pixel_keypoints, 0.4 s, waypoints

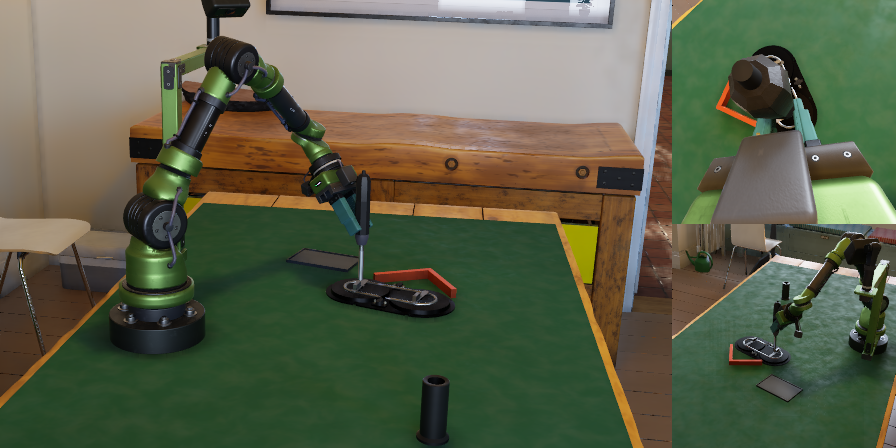R 46 4 1901, 47 87 -16, -63 20 -75, 28. Camera 1449, 3 -96 -29

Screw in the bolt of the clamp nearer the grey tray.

R494420499525495493520497504
